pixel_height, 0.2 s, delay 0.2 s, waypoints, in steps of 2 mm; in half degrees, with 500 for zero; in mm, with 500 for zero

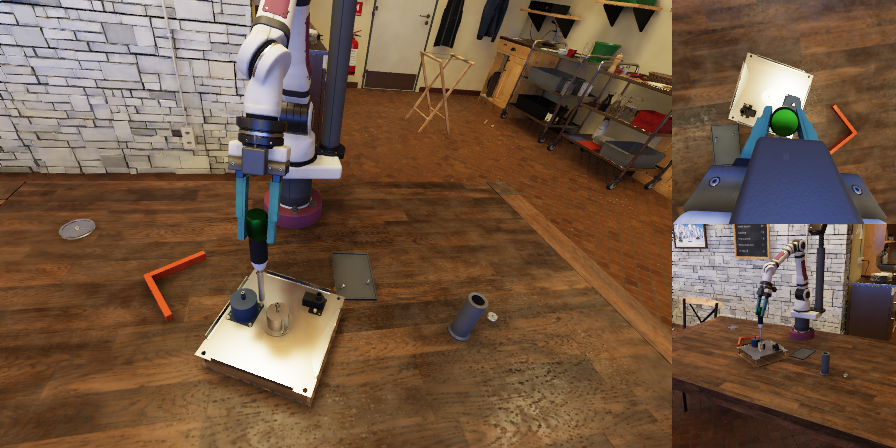R -89 329 369, -2 94 -35, -100 0 5, 34. Camera 1329, 7 62 78, 99 -11 0

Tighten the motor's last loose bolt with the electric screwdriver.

R255237496500501500467
